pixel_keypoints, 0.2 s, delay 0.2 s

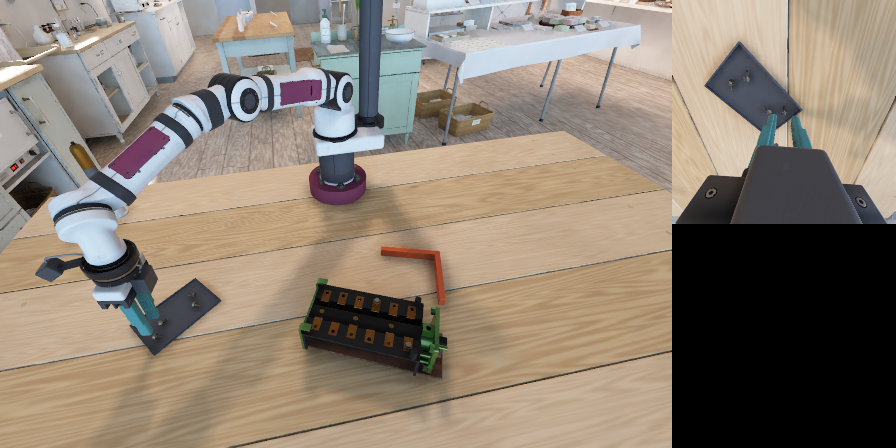R -334 173 546, -7 75 66, 7 66 -75, 21. Camera 539, -4 -75 -66

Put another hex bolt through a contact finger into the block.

R288587516318634514309664514
